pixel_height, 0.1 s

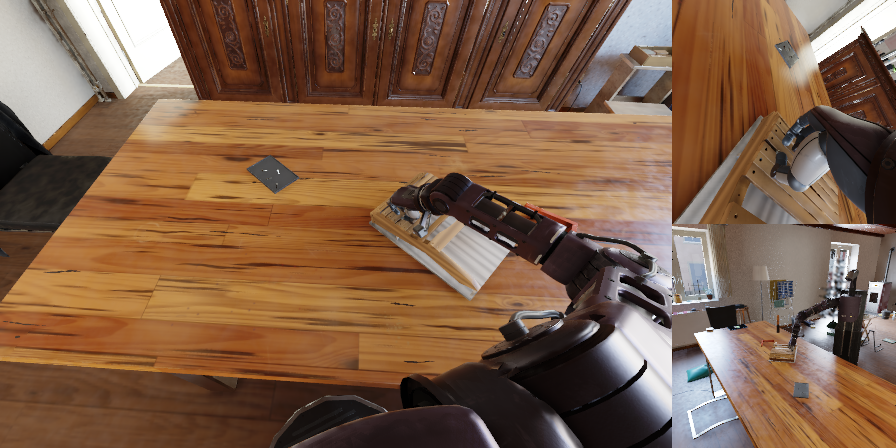R 165 578 456, 15 98 14, -69 0 72, 4, tips 14 27 90, 15 52 92, 5 36 61, -8 35 53, -18 33 49. Base. Head -24 53. Camera 651, 0 80 60, 100 0 0

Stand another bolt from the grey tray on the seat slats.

R402213080497500504501t501499501i500500500m500501501r500499501l500500501 B500500500
